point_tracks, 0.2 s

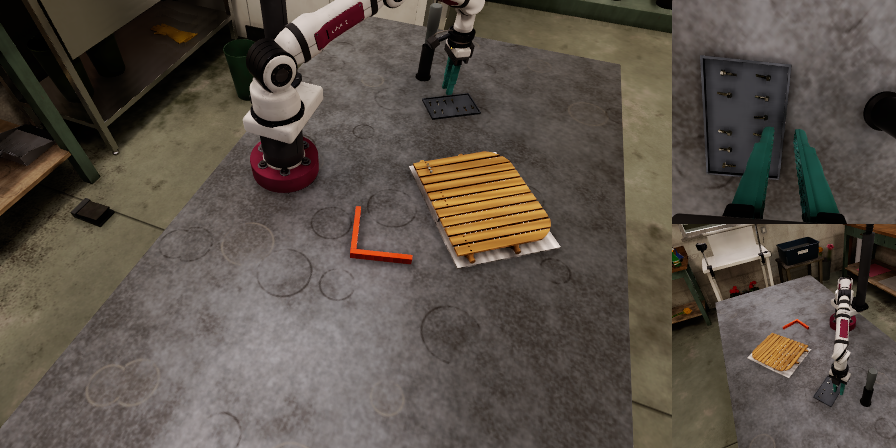R 332 -405 1207, -1 61 79, -19 -78 59, 21. Camera 745, 0 -61 -79
0: (456.6, 48.0, 1.111)
1: (449.2, 90.4, 1.194)
2: (444.3, 82.4, 1.219)

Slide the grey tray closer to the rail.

0: (456.4, 50.1, 1.116)
1: (448.9, 91.9, 1.200)
2: (444.4, 84.5, 1.223)
